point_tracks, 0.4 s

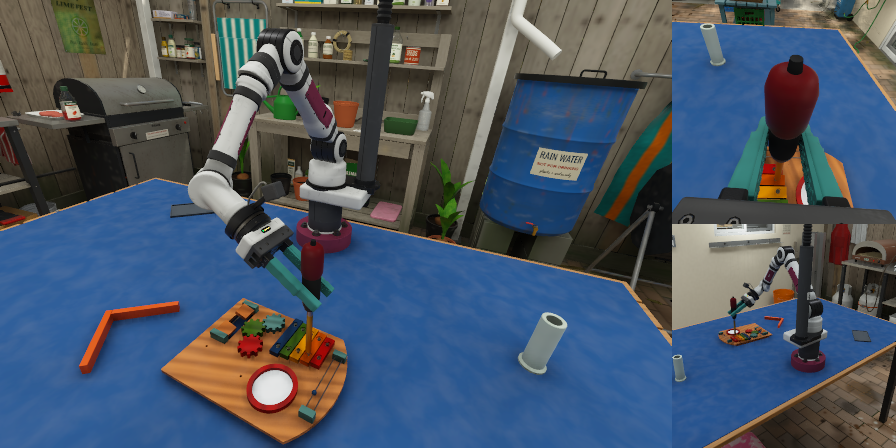R -26 109 474, 72 69 -10, -47 37 -80, 29. Camera 485, 7 -89 -46
0: (263.5, 239.6, 0.486)
1: (325.9, 285.4, 0.493)
2: (309.5, 303.2, 0.454)

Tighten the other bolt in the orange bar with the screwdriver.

0: (263.8, 239.7, 0.487)
1: (324.5, 286.9, 0.491)
2: (311.4, 301.2, 0.460)
